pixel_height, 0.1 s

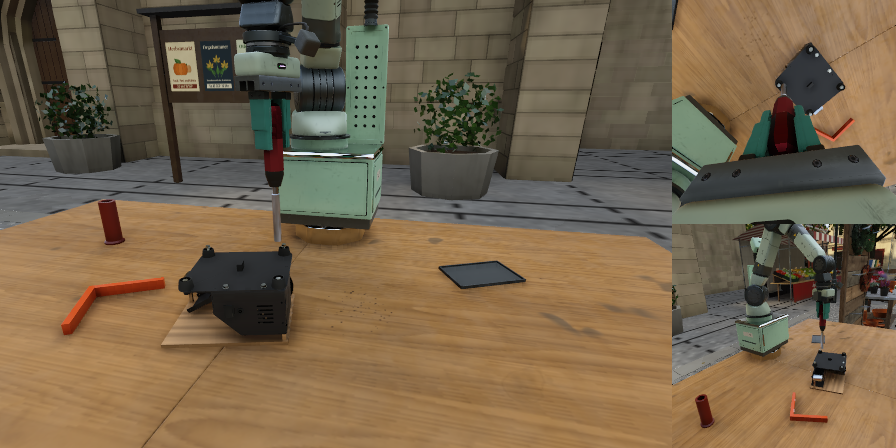R -101 58 583, 0 100 0, -54 0 -84, 30. Camera 353, 0 32 95, 100 0 0

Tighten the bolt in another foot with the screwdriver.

R276139295500500500470
